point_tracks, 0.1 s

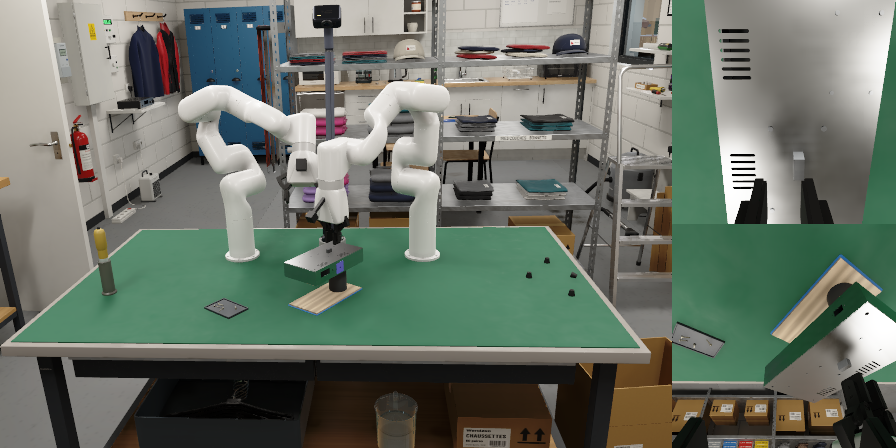R -106 -79 1871, -1 98 -19, 100 0 -8, 89. L -10 33 1786, 3 95 32, -78 -18 60, 22. Camera 797, -3 -95 -32
0: (302.5, 161.9, 1.895)
1: (284.7, 198.3, 1.876)
2: (318.7, 198.1, 1.867)
10: (330.6, 195.9, 1.748)
11: (326.5, 232.7, 1.798)
12: (337.2, 235.3, 1.773)

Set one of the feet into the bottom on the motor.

0: (302.6, 161.9, 1.895)
1: (284.7, 198.3, 1.876)
2: (318.7, 198.1, 1.867)
10: (344.5, 189.6, 1.738)
11: (338.5, 226.3, 1.792)
12: (352.5, 229.6, 1.760)
